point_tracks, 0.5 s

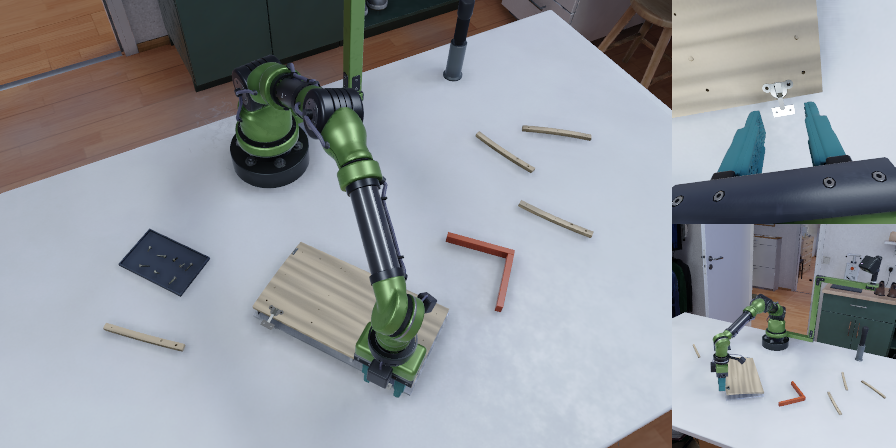R 79 250 943, -1 60 80, 88 38 -28, 42. Camera 967, 0 -59 -81
0: (390.2, 346.0, 0.848)
1: (366.8, 369.7, 0.952)
2: (401.6, 387.3, 0.935)

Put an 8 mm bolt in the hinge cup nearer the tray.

0: (387.8, 343.2, 0.845)
1: (362.9, 366.7, 0.949)
2: (399.9, 385.5, 0.931)
